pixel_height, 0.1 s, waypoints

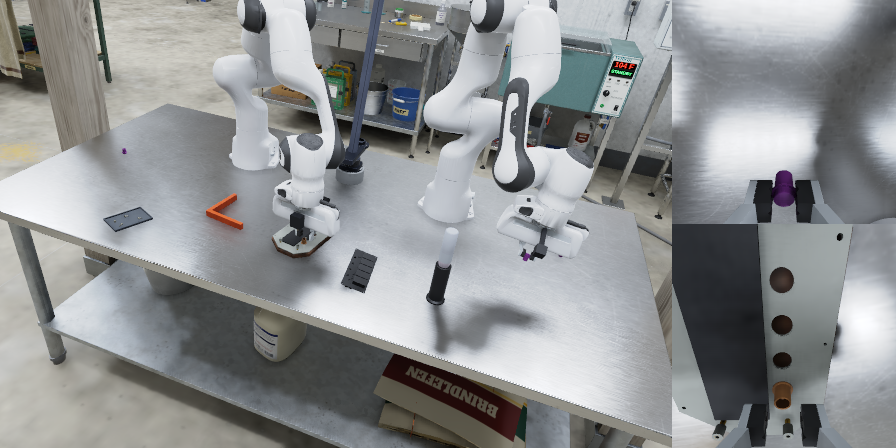R -21 797 1179, 0 100 -1, 85 -1 -52, 22. L 557 727 1055, -14 99 0, -94 -13 33, 15. Camera 842, 5 54 84, 100 -8 0

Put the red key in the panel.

R304225071500500501508 L507243129502496522485
